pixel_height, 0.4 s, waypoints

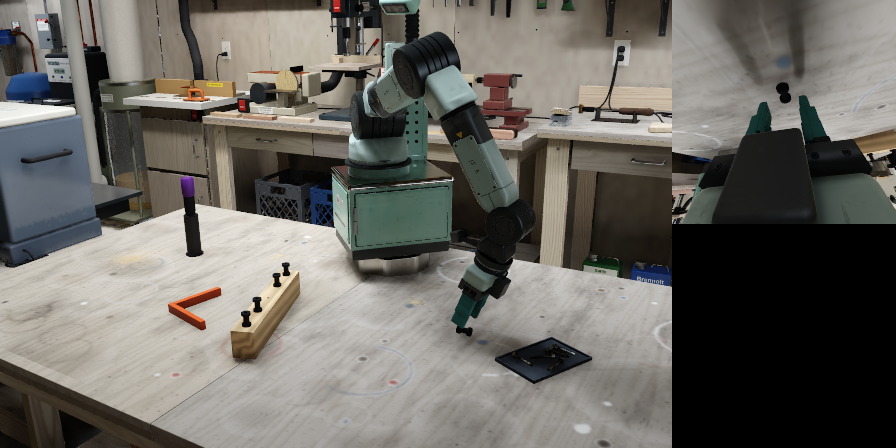R 238 584 1195, -29 93 24, -63 0 -77, 42. Camera 627, -1 31 95, 100 3 0

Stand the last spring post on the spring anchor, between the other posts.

R463313043477500473500
